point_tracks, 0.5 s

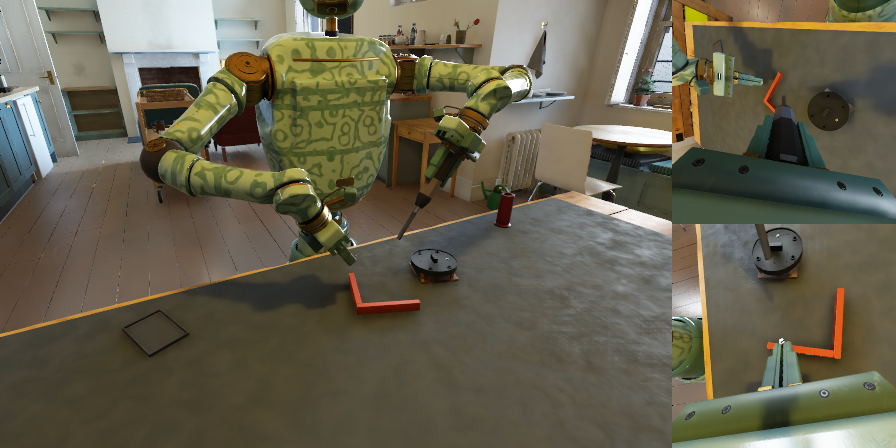R 27 74 821, 52 64 57, 42 39 -82, 2. L 221 -103 835, -51 85 11, 74 37 56, 32. Base. Camera 1252, -1 -91 -41
0: (317.5, 221.6, 0.753)
1: (345.4, 254.8, 0.830)
2: (349.9, 259.4, 0.813)
10: (465.2, 128.6, 0.822)
11: (442.0, 181.5, 0.850)
12: (428.2, 171.2, 0.821)
base: (0.000, 0.000, 0.000)

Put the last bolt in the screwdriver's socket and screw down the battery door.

0: (351.4, 218.9, 0.777)
1: (380.2, 247.2, 0.854)
2: (385.1, 251.1, 0.837)
10: (465.2, 128.2, 0.822)
11: (437.8, 178.0, 0.841)
12: (432.5, 174.0, 0.830)
